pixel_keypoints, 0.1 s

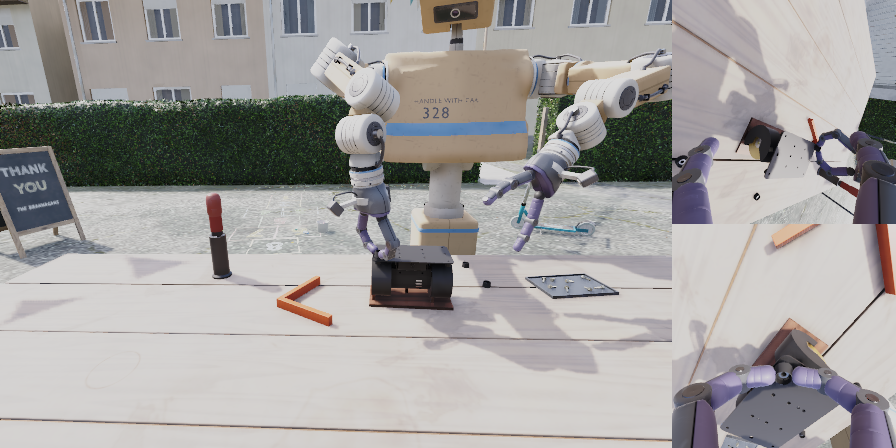R 84 63 691, 18 92 34, -45 -23 86, 13, tips 0 -15 130, 0 15 130. L 310 -2 647, -64 77 -7, -62 -57 -54, 126, tips 0 75 146, 0 -74 147. Base. Camera 366, -2 -96 -28

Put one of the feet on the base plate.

R533461501546551504537544497t500501500i500499500 L706423500t500500500
